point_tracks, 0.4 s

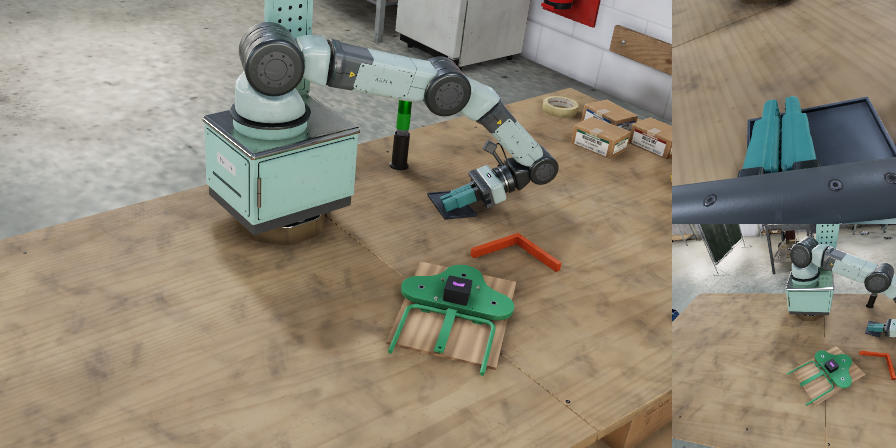R 255 -48 1937, -92 39 0, -22 -52 83, 6. Camera 1736, 5 -85 -52
0: (495.4, 181.1, 1.937)
1: (448.7, 204.6, 1.926)
2: (445.0, 198.9, 1.948)

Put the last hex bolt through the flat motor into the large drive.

0: (495.3, 175.5, 1.920)
1: (449.7, 201.8, 1.910)
2: (446.3, 197.4, 1.926)
